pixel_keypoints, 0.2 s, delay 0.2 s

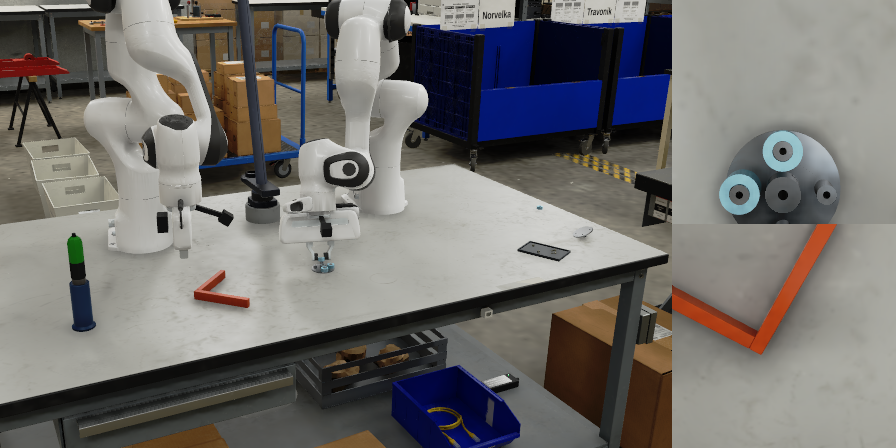R -329 54 1669, -1 94 34, 18 33 -92, 25. L -38 77 1921, 5 100 4, -98 6 -19, 17. Camera 749, 1 -94 -34

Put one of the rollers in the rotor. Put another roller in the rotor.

R345457500348530500348541500 L481475499480548500488546498
